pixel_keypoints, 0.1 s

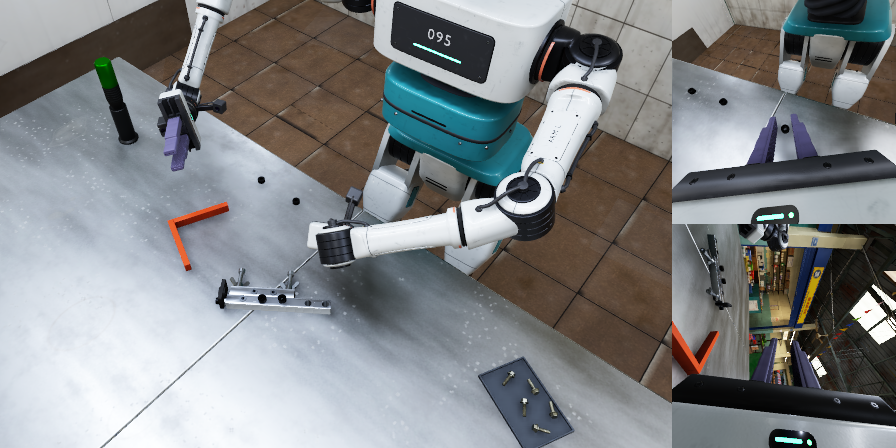R -318 -131 1140, 12 63 -77, -20 -74 -64, 26. L 34 17 1204, 13 -7 99, 98 14 -12, 26. Base. Camera 1723, 1 -65 -76

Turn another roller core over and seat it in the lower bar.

R344354500 L509525508526518507504513507 B500500500
